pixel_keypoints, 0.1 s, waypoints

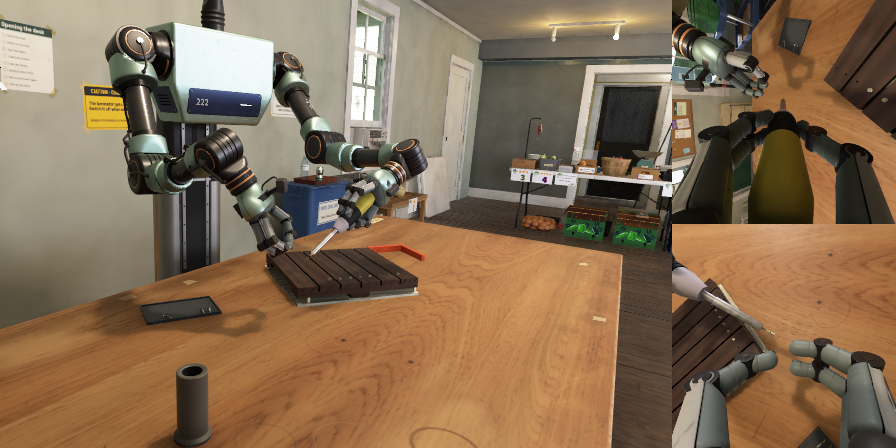R -93 49 957, 55 80 23, -24 41 -88, 11, tips 0 -15 129, 12 14 131, -12 13 130. L 27 -13 1041, -65 62 -44, 26 72 64, 23, tips 0 21 145, 12 -19 146, -12 -21 146. Base. Camera 1168, 5 -98 -21

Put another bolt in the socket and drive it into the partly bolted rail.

R416458498454524501449537496t500500500i500500500m500500500 L566425527542489540537478549t500480491i500515495m500517494 B501500500
